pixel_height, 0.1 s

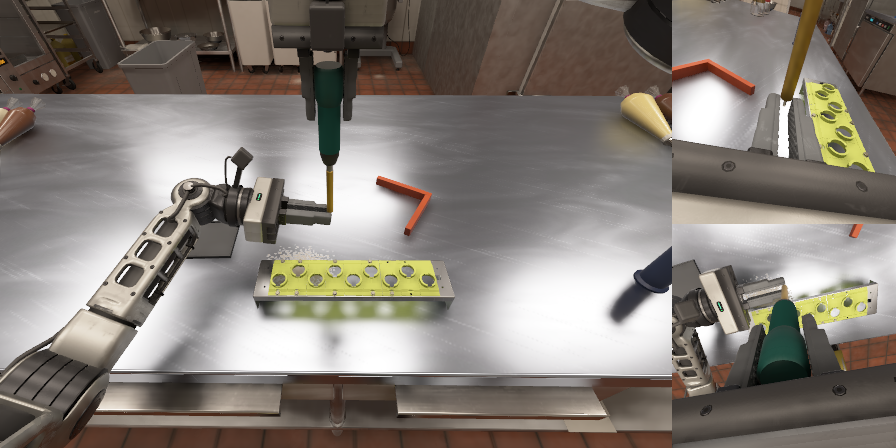R -8 161 366, -1 100 2, 100 1 0, 34. L -19 341 364, 99 12 -1, -1 0 -100, 10. Base. Head 0 45. Camera 440, 0 71 71, 100 0 0

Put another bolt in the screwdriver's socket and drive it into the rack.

R328105283500500500490 L322214099500500500499 B500500500
